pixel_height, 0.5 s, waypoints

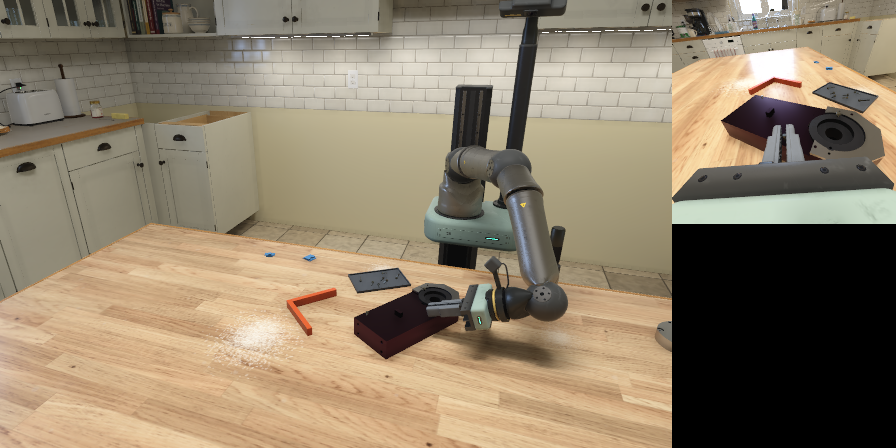R 204 544 820, -86 33 39, 42 1 91, 6. Base. Camera 608, -1 38 92, 100 2 0

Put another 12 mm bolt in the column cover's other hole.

R434310061504500509494 B500500500
